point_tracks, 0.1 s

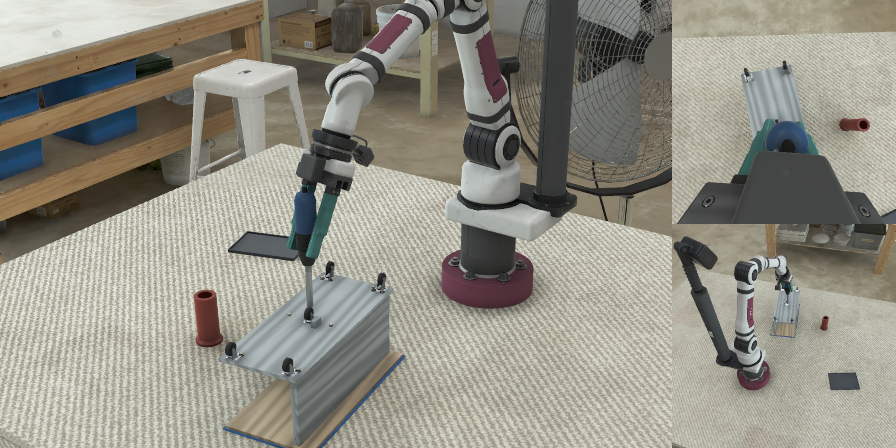R -48 32 1492, -28 95 11, -69 -28 67, 32. Camera 887, -3 -91 -41
0: (325.2, 167.6, 1.479)
1: (314.7, 249.9, 1.474)
2: (291.3, 239.6, 1.509)

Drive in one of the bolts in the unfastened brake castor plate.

0: (332.6, 157.1, 1.475)
1: (311.6, 235.5, 1.484)
2: (303.7, 231.2, 1.499)
